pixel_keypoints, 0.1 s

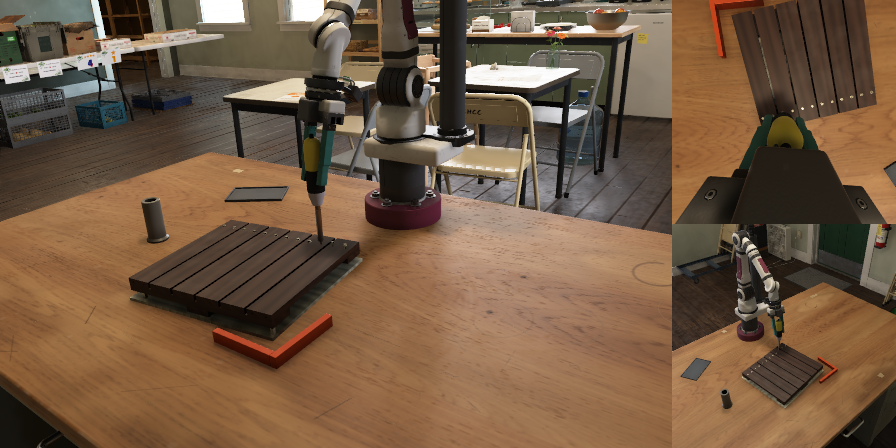R -39 -86 1065, -12 96 24, -66 -25 70, 33. Camera 506, -7 -92 -38

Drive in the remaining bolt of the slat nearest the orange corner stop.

R485330501481431512474428490
